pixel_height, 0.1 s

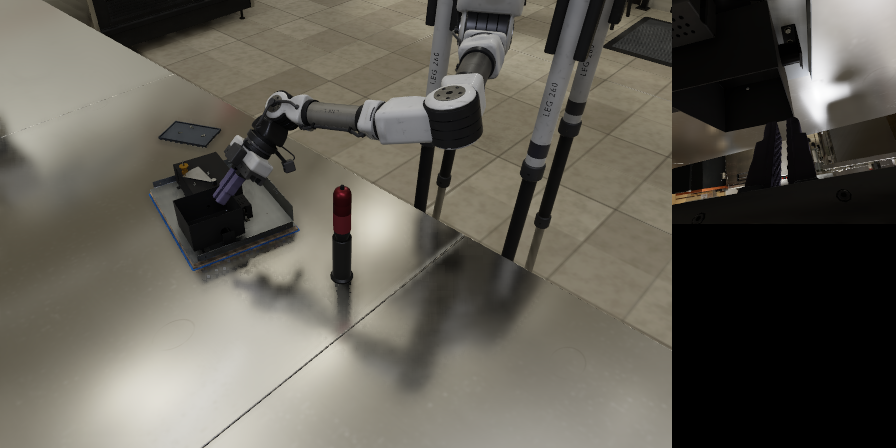R -241 727 956, -62 70 -36, 51 1 -86, 7. Base. Camera 856, 0 64 77, 100 0 0

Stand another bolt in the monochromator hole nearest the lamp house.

R220195129500500500501 B500486500
